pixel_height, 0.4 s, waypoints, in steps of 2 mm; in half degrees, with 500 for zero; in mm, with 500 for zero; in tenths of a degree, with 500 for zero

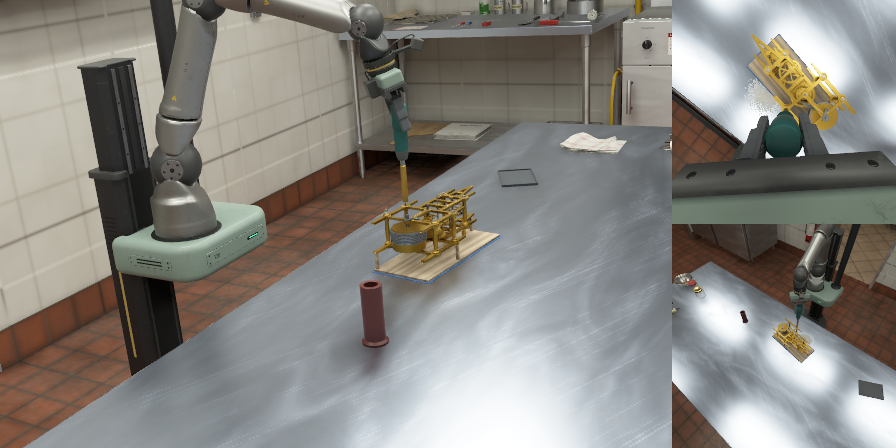R 104 389 1776, 27 96 6, 24 -1 -97, 35. Base. Camera 1443, -3 32 95, 100 9 0

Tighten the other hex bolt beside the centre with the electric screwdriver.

R401125524500500500490
